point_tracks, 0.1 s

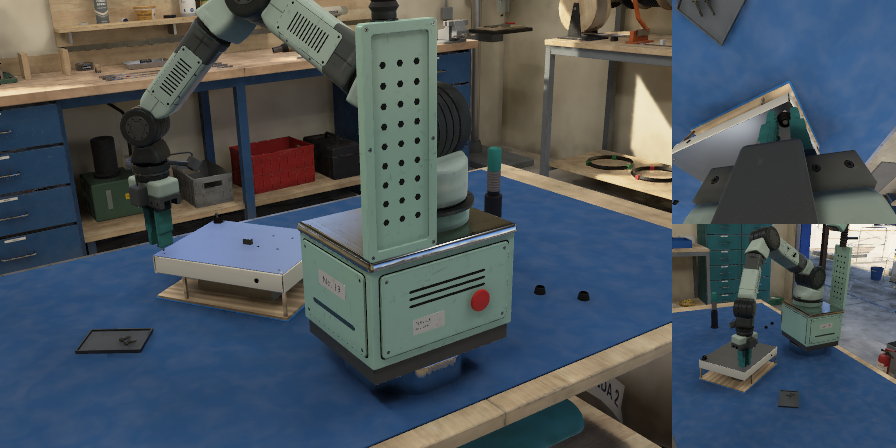R -338 28 1404, 4 94 34, -76 -19 62, 19. Camera 608, -5 -94 -34
0: (151.8, 177.5, 1.364)
1: (166.0, 239.5, 1.392)
2: (153.5, 235.4, 1.416)

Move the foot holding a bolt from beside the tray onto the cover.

0: (152.2, 181.4, 1.366)
1: (165.5, 242.9, 1.396)
2: (154.6, 239.3, 1.417)
